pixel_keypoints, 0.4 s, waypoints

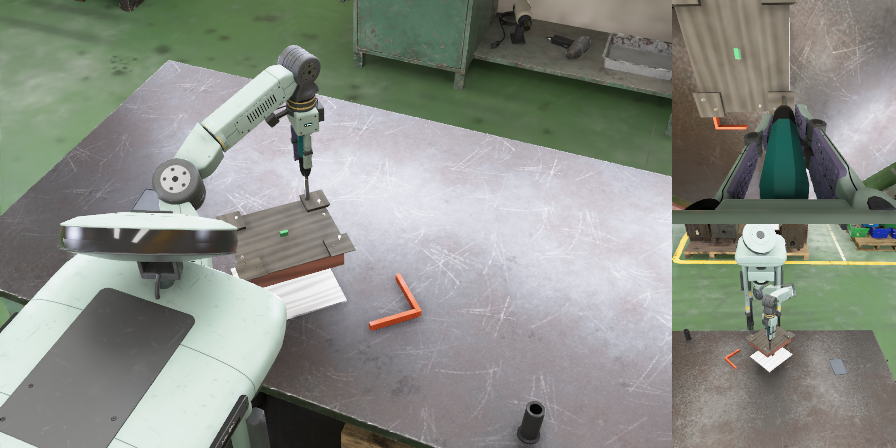R -72 -157 1796, 2 72 69, -34 -64 69, 27. Base. Camera 1448, -1 -73 -69

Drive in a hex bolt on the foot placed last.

R466334499469401504467394494
